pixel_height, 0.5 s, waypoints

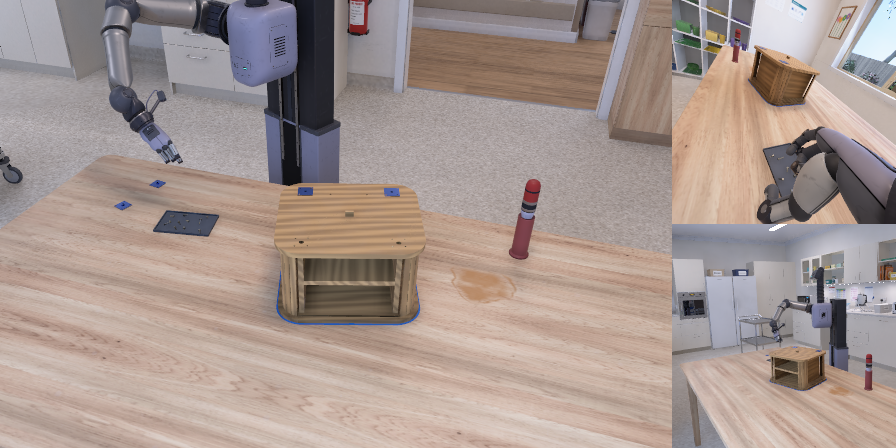R -412 774 1453, 39 89 23, 51 0 -86, 28, tips 13 11 90, 13 68 91, 5 37 62, -8 34 56. Base. Camera 912, 0 56 83, 100 -1 0

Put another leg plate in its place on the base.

R149181022501436499500t500500500i500500500m500500500r500500500 B500500500
